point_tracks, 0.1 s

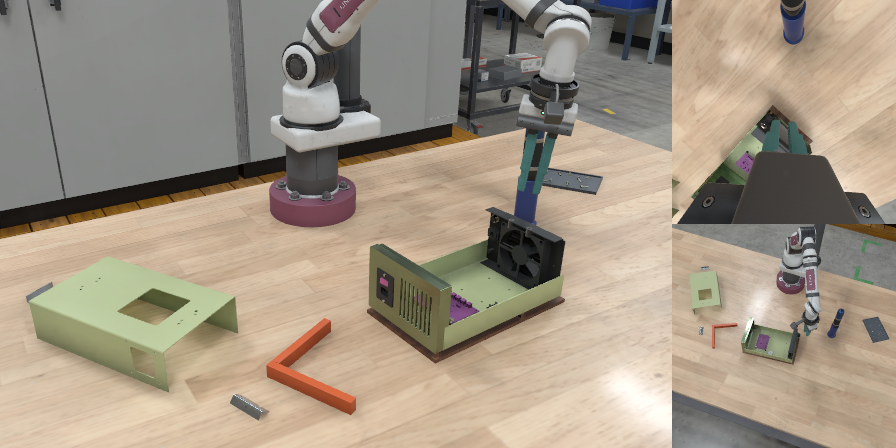R 308 -63 1109, -7 85 52, 94 23 -24, 12. Camera 583, 0 -90 -44
0: (546.4, 112.6, 1.046)
1: (519.0, 180.9, 1.113)
2: (539.2, 185.2, 1.105)

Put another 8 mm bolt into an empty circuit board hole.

0: (552.8, 109.6, 1.065)
1: (525.0, 177.7, 1.128)
2: (544.9, 180.5, 1.126)
